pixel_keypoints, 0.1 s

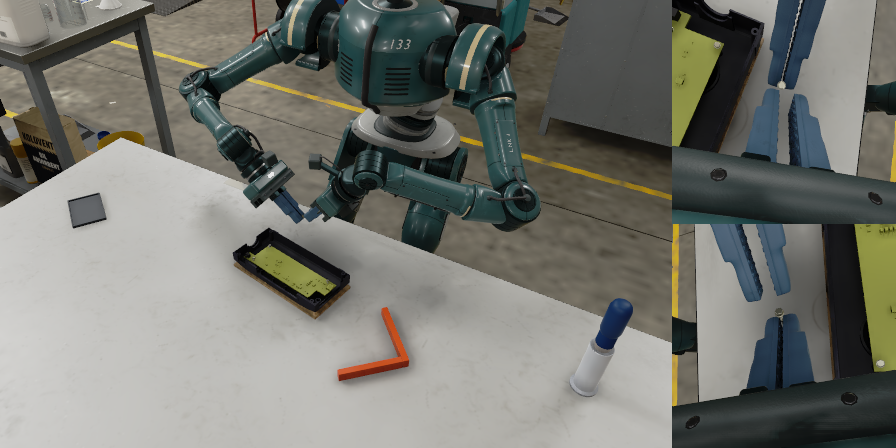R -84 -18 1229, 66 75 12, -52 56 -64, 2. L -51 -23 1204, -55 38 74, 51 -55 66, 10. Base. Camera 854, 0 -77 -64

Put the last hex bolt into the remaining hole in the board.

R431433503469491500465496503 L507449501479478501471489501
